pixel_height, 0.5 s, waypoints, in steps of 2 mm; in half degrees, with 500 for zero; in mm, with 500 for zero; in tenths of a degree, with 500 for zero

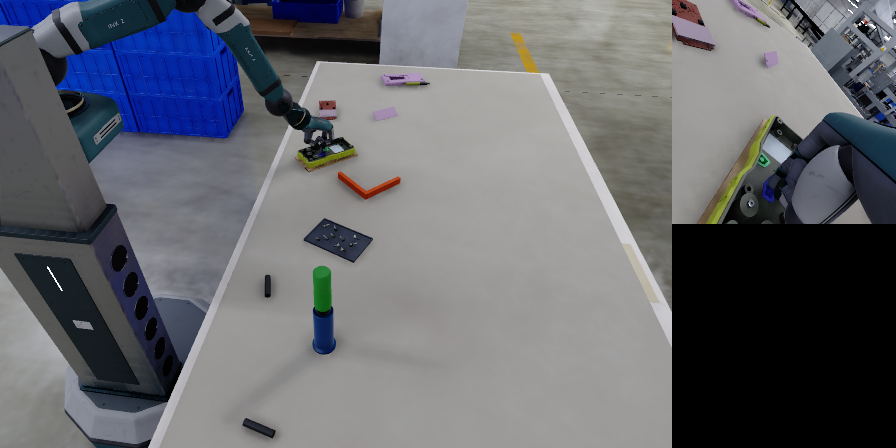R -45 760 1215, 8 100 4, 89 -9 45, 0, tips 21 44 80, 17 48 125, 7 44 74. Base. Camera 1551, 0 66 75, 100 0 0

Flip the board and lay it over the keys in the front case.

R321148399499500502501t500499501i500500500m500500500 B500500500
